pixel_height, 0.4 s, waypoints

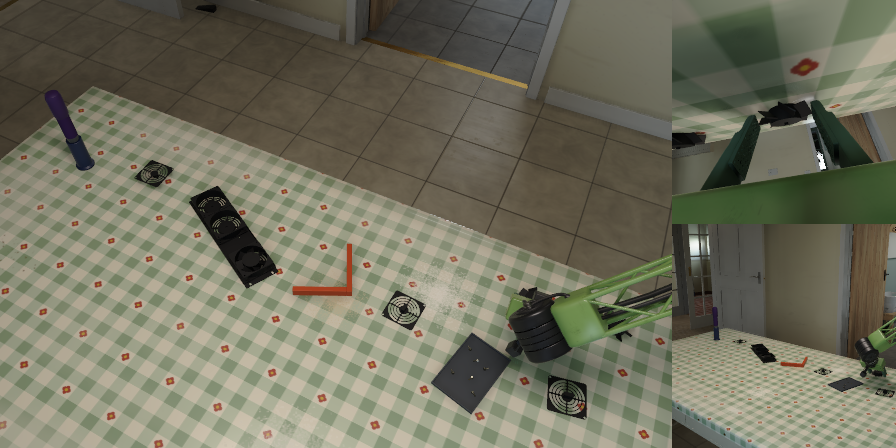R 431 1070 634, 28 71 65, -92 0 39, 67. Base. Camera 1084, 0 78 63, 100 0 0

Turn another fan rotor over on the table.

R534300032461500516490
